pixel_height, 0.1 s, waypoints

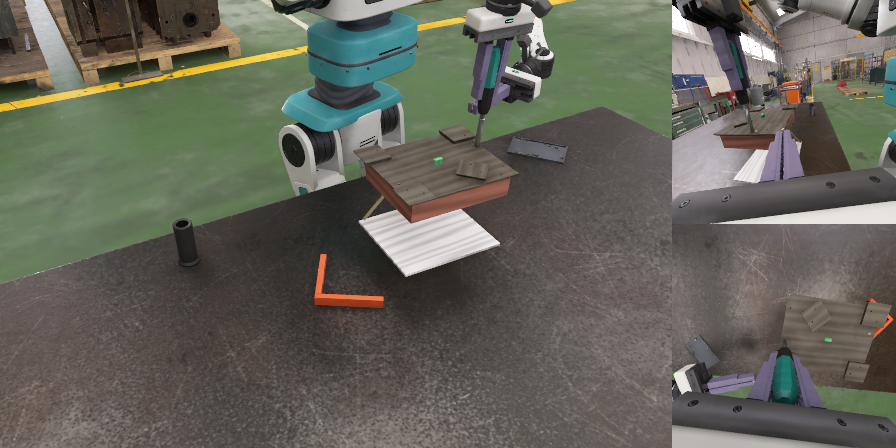R 299 490 1119, -4 100 7, -90 0 -44, 27. L 319 588 1252, -74 14 -66, -67 0 74, 2. Base. Camera 802, 0 59 81, 100 0 0

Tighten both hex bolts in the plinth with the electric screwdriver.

R484089313500500500473 L474106214501500500498 B500500500
